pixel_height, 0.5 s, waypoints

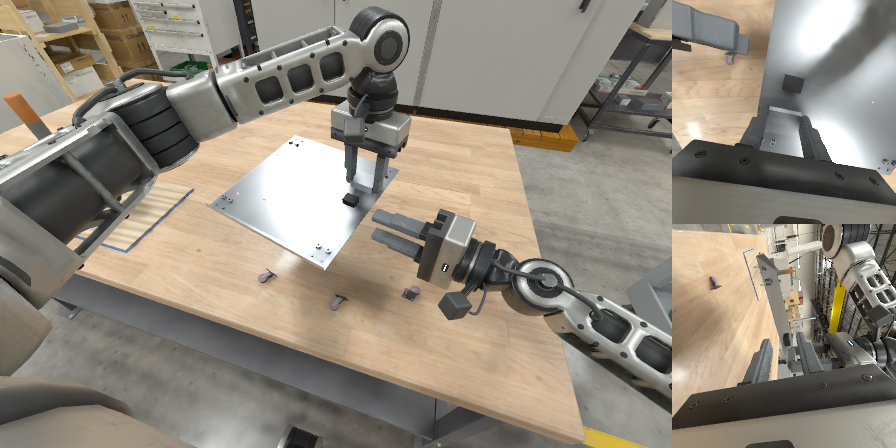R 69 306 289, -84 5 54, -9 -99 -5, 34. L 50 293 392, 0 100 0, -84 0 54, 43. Base. Head 18 46. Camera 495, 0 72 69, 100 0 0

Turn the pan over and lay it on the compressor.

R358220179502502502500 L363178204500500501490 B500500500 E500500
